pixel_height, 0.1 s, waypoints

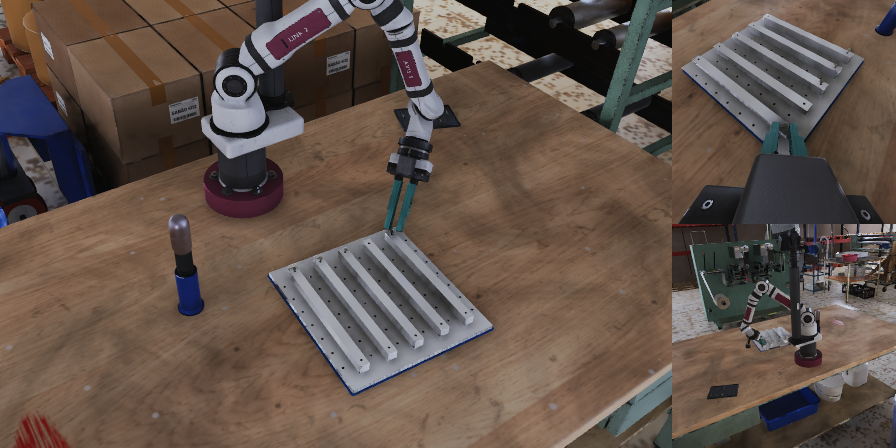R 144 923 1075, -24 73 -64, -91 7 41, 13. Camera 968, 2 65 76, 100 -3 0

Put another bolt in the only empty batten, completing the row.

R396213066500500500500
